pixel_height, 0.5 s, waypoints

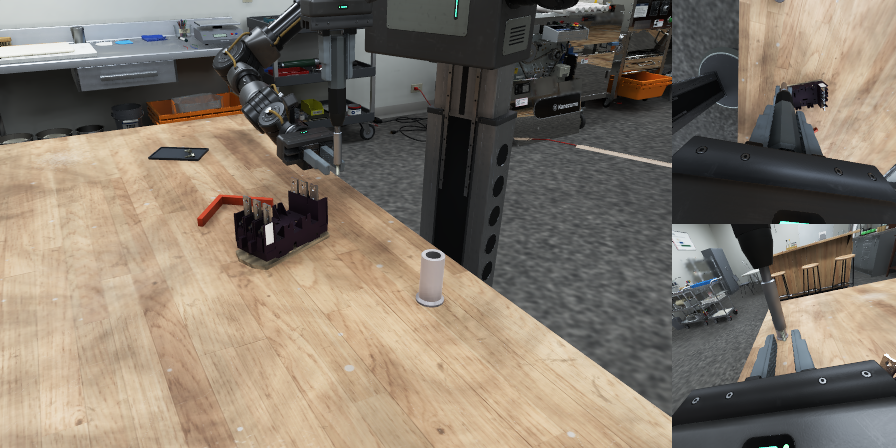R -10 368 989, 54 14 -83, -84 0 -54, 22. L 1 192 973, 0 100 0, -91 0 -42, 29. Base. Camera 540, 0 44 90, 100 1 0

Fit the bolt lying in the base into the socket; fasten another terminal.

R315160172511497505481 L336071349499500499471 B500500500
